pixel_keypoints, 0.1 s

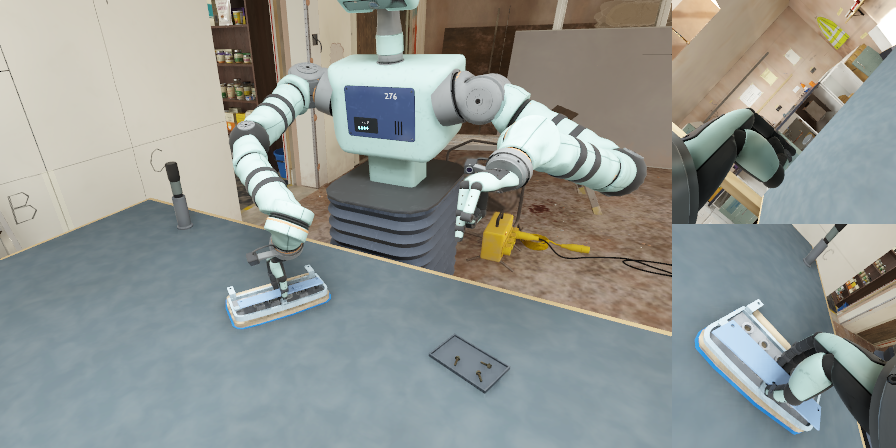R -116 139 865, 10 94 32, -41 -25 87, 27, tips 12 19 105, 18 59 105, 4 59 105. L 175 15 570, -34 94 -1, 58 22 79, 0, tips 17 -37 68, 15 -40 104, 5 -37 62. Base. Camera 549, -4 -90 -44

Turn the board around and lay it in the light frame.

R436518500447601508442592493t500507499i500497499m499498499 L656400493631523491626519490t500500501i500499501m500500500 B500500500
